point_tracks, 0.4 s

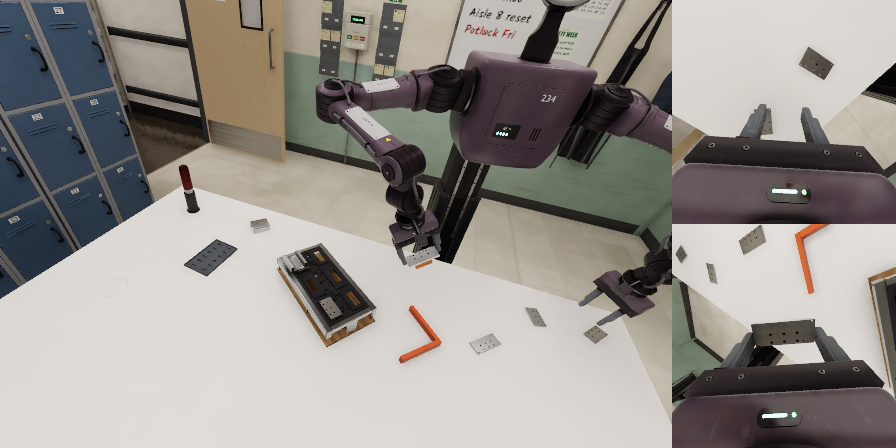R 227 79 820, 35 69 64, -92 38 9, 86. L 721 247 853, -24 71 66, -32 -70 63, 50. Base. Camera 753, 9 -79 -61
0: (410.8, 221.5, 0.744)
1: (437.9, 244.8, 0.816)
2: (400.9, 259.5, 0.825)
10: (630.0, 286.8, 0.774)
11: (581.7, 300.4, 0.875)
12: (603.1, 322.4, 0.832)
base: (0.000, 0.000, 0.000)

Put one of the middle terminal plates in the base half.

0: (385.3, 220.3, 0.762)
1: (407.0, 253.4, 0.825)
2: (372.1, 252.2, 0.853)
10: (632.7, 296.7, 0.804)
11: (590.9, 313.2, 0.902)
12: (615.6, 333.0, 0.855)
